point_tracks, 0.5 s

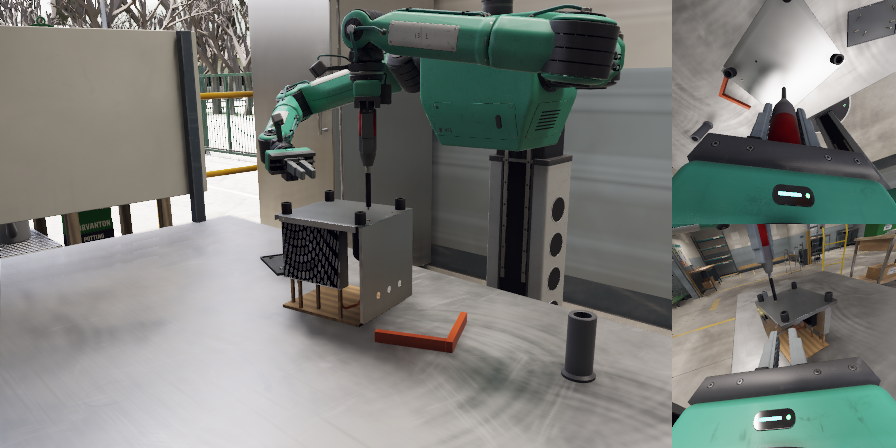R -66 -113 1354, 44 38 -81, -89 13 -43, 15. L 60 -148 1141, 2 97 24, 4 -24 97, 34. Camera 438, -3 -97 -24
0: (285.4, 157.0, 1.452)
1: (312.5, 171.7, 1.362)
2: (298.4, 173.1, 1.347)
10: (365.8, 79.7, 1.112)
11: (366.4, 143.3, 1.167)
12: (366.6, 146.6, 1.114)

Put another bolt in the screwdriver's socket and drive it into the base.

0: (285.3, 157.0, 1.452)
1: (312.4, 171.8, 1.362)
2: (298.4, 173.2, 1.347)
10: (364.6, 80.1, 1.113)
11: (365.4, 144.0, 1.163)
12: (365.6, 146.7, 1.120)
